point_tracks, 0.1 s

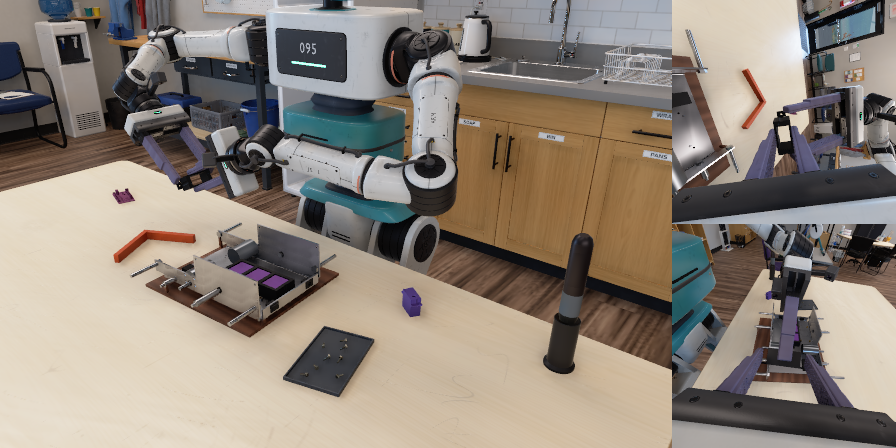R -309 -112 1171, 59 77 -22, -66 32 -68, 76. L -295 -96 1164, -66 17 73, -35 -93 -11, 27. Base. Camera 577, -1 -91 -42
0: (161.8, 129.6, 1.197)
1: (209.5, 165.3, 1.203)
2: (171.6, 176.6, 1.138)
10: (225.9, 164.3, 1.077)
11: (192.6, 167.9, 1.162)
12: (200.9, 188.4, 1.167)
base: (0.000, 0.000, 0.000)

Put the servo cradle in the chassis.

0: (153.3, 120.4, 1.210)
1: (205.8, 154.1, 1.226)
2: (156.3, 169.7, 1.146)
10: (225.6, 163.2, 1.076)
11: (194.3, 171.1, 1.163)
12: (200.9, 186.9, 1.165)
